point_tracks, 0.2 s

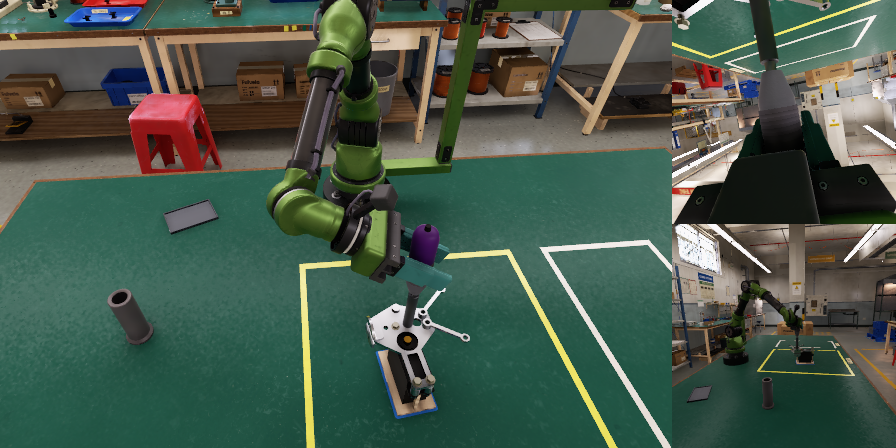R 143 60 587, 91 37 20, 12 -68 72, 40. Camera 683, 0 -73 -68
0: (360.5, 234.2, 0.563)
1: (438.1, 282.5, 0.565)
2: (435.9, 249.9, 0.608)

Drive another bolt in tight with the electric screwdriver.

0: (360.5, 235.2, 0.564)
1: (437.7, 280.5, 0.570)
2: (435.8, 253.4, 0.606)
